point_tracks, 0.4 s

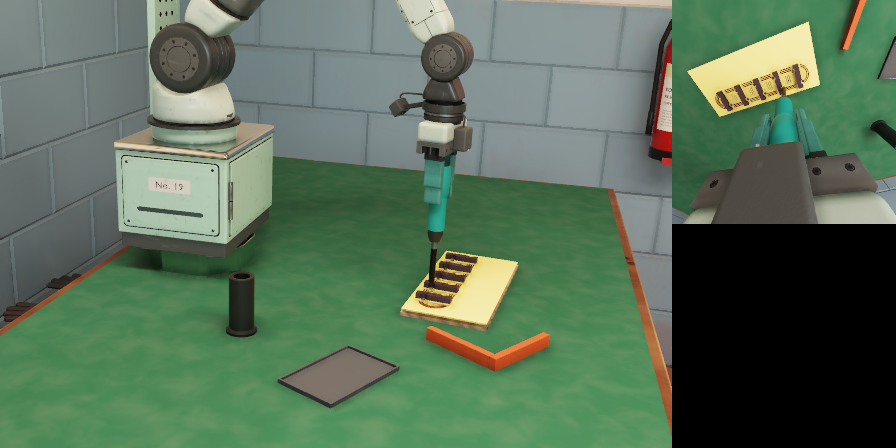R 169 -51 1375, -3 95 31, -48 26 -84, 34. Camera 552, 4 -95 -31
0: (442.3, 120.3, 1.338)
1: (443.3, 188.5, 1.398)
2: (430.9, 195.9, 1.352)

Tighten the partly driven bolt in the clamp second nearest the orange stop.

0: (441.8, 124.9, 1.340)
1: (439.2, 195.1, 1.386)
2: (434.5, 197.9, 1.369)
